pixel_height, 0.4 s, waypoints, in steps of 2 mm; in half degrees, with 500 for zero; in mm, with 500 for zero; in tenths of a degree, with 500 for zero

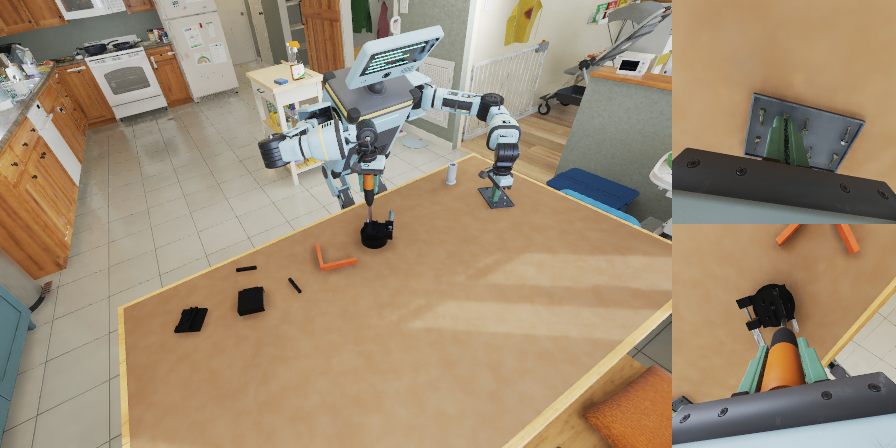R 49 642 974, 0 100 0, -96 0 26, 36. L 572 836 1116, -1 100 0, -6 0 100, 3. Base. Camera 1617, -7 63 77, 99 11 0

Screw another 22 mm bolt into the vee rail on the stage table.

R368189486500500500490 L480195409495497518497 B500500500
